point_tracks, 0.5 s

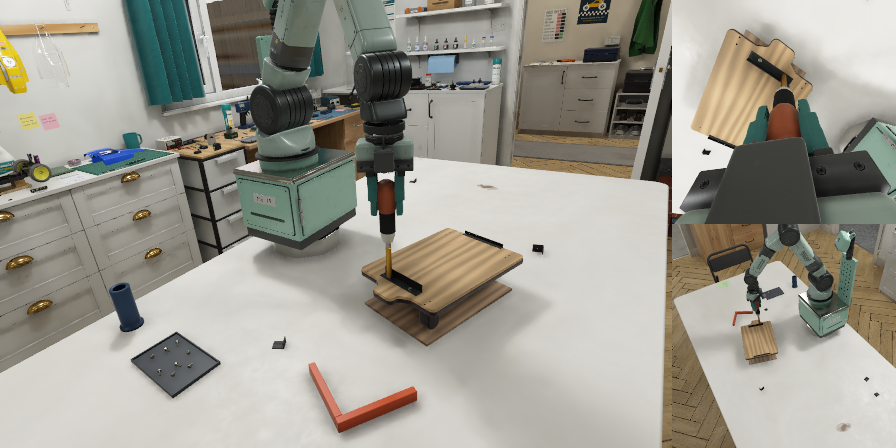R 92 -31 736, 8 91 41, -98 1 17, 34. Camera 517, -8 -91 -41
0: (383.5, 140.0, 0.687)
1: (401.1, 205.6, 0.731)
2: (370.9, 206.2, 0.741)

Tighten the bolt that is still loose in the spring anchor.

0: (383.9, 140.1, 0.687)
1: (391.3, 206.0, 0.734)
2: (380.0, 206.1, 0.738)
